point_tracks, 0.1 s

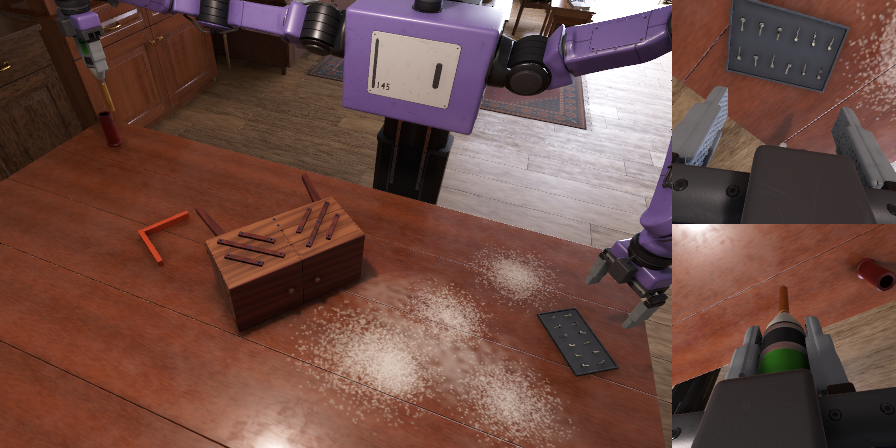R -597 -398 1044, -3 72 69, -81 -42 41, 37. L 533 146 811, -3 72 69, -25 -68 69, 94. Base. Camera 785, 3 -72 -69
0: (75.4, 10.9, 0.961)
1: (101.1, 65.8, 1.032)
2: (87.9, 59.6, 1.055)
10: (645.2, 257.1, 0.728)
11: (591.6, 275.8, 0.851)
12: (633.2, 323.3, 0.772)
base: (0.000, 0.000, 0.000)

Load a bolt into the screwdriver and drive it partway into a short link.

0: (75.2, 10.3, 0.960)
1: (99.8, 64.7, 1.034)
2: (88.9, 59.6, 1.053)
10: (646.4, 261.7, 0.734)
11: (595.0, 279.9, 0.857)
12: (633.8, 327.8, 0.776)
